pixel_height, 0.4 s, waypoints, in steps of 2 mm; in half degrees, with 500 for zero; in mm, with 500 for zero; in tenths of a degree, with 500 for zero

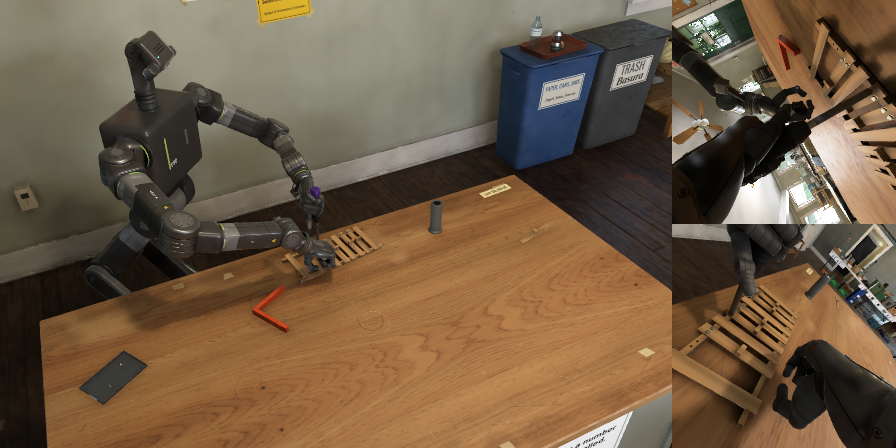R -103 1200 1390, 0 100 0, 85 0 53, 3, tips 18 34 107, 18 60 108, 6 44 74, -10 40 66, -21 39 60. L -68 1082 1520, 86 28 -43, 47 -7 88, 0, tips 64 -97 79, 21 -29 72, 5 -27 62, -12 -25 57, -29 -45 74. Base. Camera 2001, -3 59 80, 100 5 0

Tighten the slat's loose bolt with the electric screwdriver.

R320268400500500500501t500500501i500500500m500500499r500500500l500500500 L330214455499500498500t500501501i501500496m500499499r500499498l500500500 B500500500
